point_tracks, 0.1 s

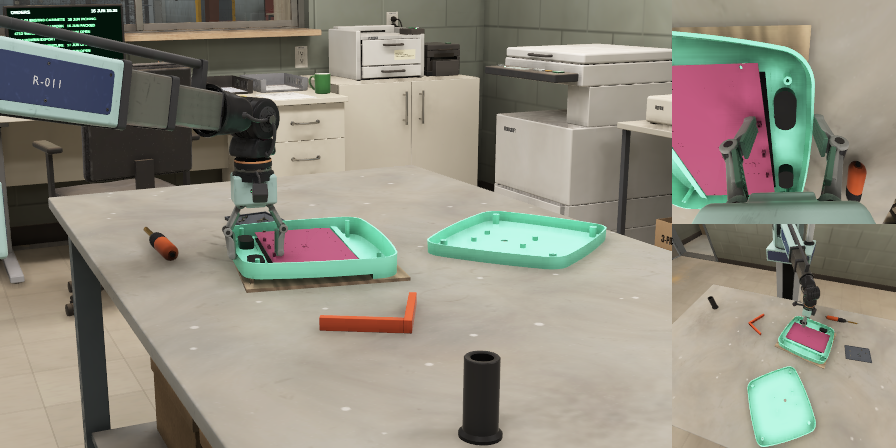R -137 46 1669, 1 97 23, -97 6 -23, 69. Base. Camera 473, -1 -97 -23
0: (252.5, 180.9, 1.641)
1: (280.1, 248.1, 1.679)
2: (228.8, 251.7, 1.659)
base: (0.000, 0.000, 0.000)

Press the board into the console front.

0: (252.6, 181.0, 1.641)
1: (268.8, 249.1, 1.674)
2: (240.5, 251.0, 1.663)
